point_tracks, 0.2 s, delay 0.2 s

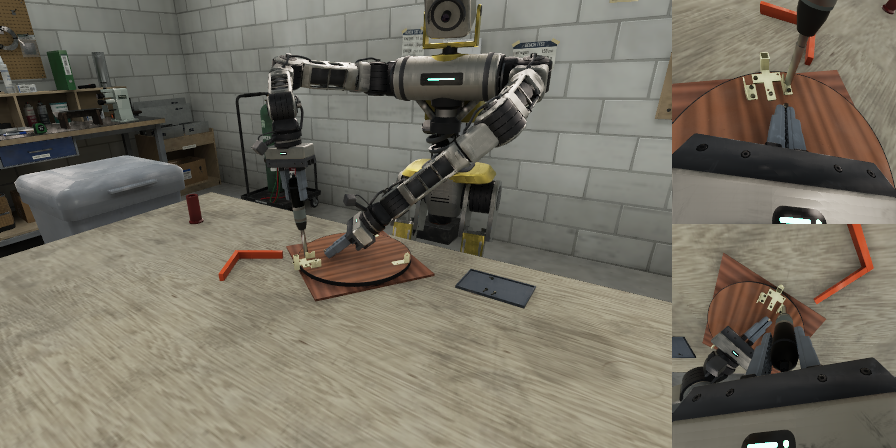R -97 -71 975, 12 93 34, -88 -6 47, 30. L -14 72 1026, -76 58 28, 6 -37 93, 2. Base. Camera 481, -4 -93 -37
0: (287.4, 144.7, 0.934)
1: (303.9, 194.1, 0.963)
2: (286.8, 193.5, 0.986)
10: (366.0, 223.7, 0.992)
11: (329.7, 249.1, 1.036)
12: (329.1, 252.8, 1.016)
base: (0.000, 0.000, 0.000)

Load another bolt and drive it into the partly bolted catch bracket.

0: (284.5, 145.4, 0.937)
1: (299.7, 194.5, 0.967)
2: (286.5, 194.3, 0.986)
10: (365.7, 229.4, 0.998)
11: (330.7, 255.6, 1.042)
12: (330.2, 259.1, 1.024)
